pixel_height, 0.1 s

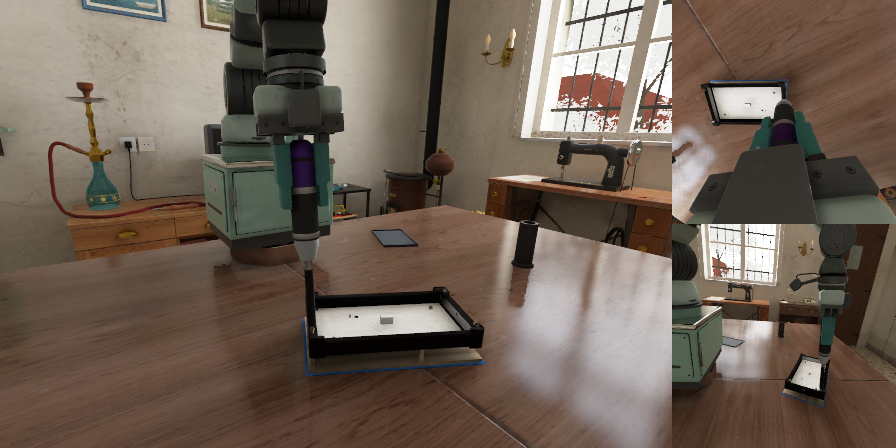R -37 81 414, 7 99 -8, -96 4 -28, 32. Camera 307, 0 27 96, 100 -2 0

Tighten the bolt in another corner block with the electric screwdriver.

R303196227500500500490
